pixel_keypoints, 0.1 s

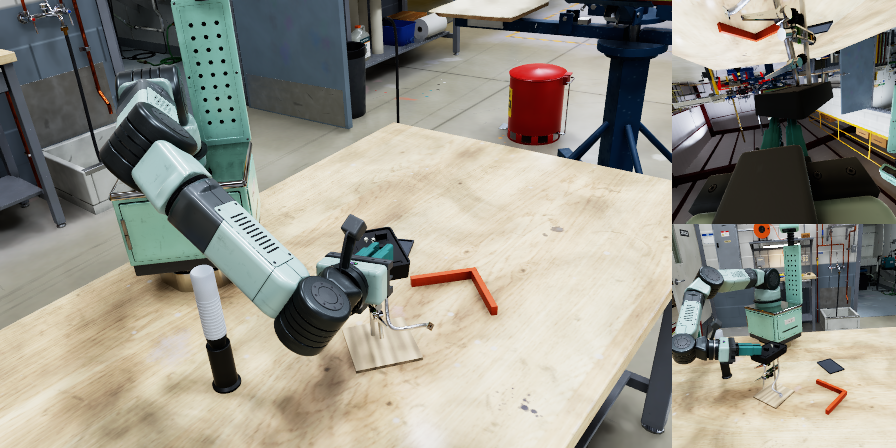R 67 45 946, 43 -29 86, -90 -11 41, 11. Camera 727, -9 -87 -49

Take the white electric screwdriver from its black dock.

R510585498552543498533539499
